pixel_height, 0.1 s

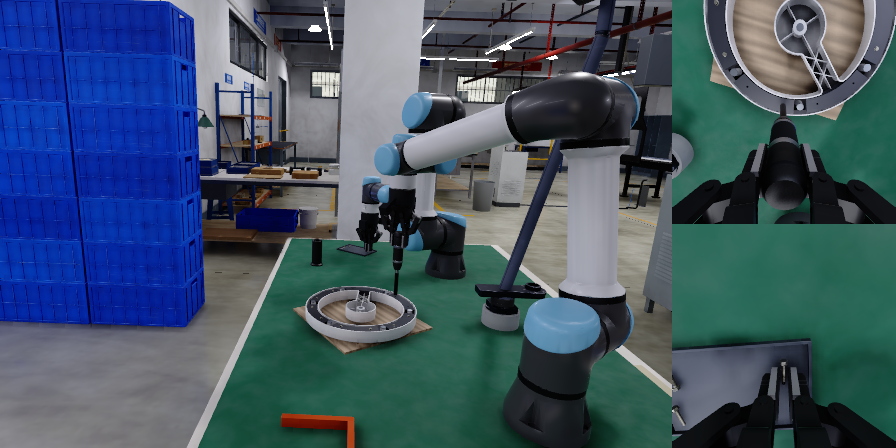R 155 514 1800, 0 100 -1, 75 0 -66, 8. L 194 324 1224, 0 100 1, -76 0 65, 29. Camera 542, 1 23 97, 100 -3 0

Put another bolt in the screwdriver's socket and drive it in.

R367245028500500500501 L398239215500500500471
